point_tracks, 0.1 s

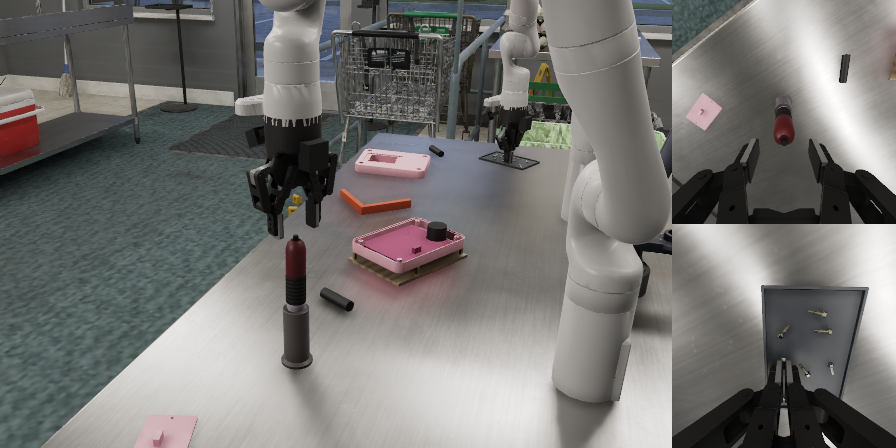R 500 -200 1891, 1 92 39, 70 -28 66, 2. L -57 -9 903, -1 92 39, 75 -25 61, 55. Camera 579, 0 -92 -39
0: (511.7, 113.0, 1.845)
1: (505.6, 154.7, 1.884)
2: (509.6, 153.1, 1.898)
10: (292.2, 132.3, 0.856)
11: (314.9, 210.3, 0.926)
12: (271.6, 223.7, 0.880)

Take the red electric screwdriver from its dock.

0: (511.7, 113.4, 1.845)
1: (505.7, 155.0, 1.885)
2: (509.4, 153.5, 1.898)
10: (294.1, 152.7, 0.867)
11: (315.7, 228.7, 0.936)
12: (273.0, 242.4, 0.890)
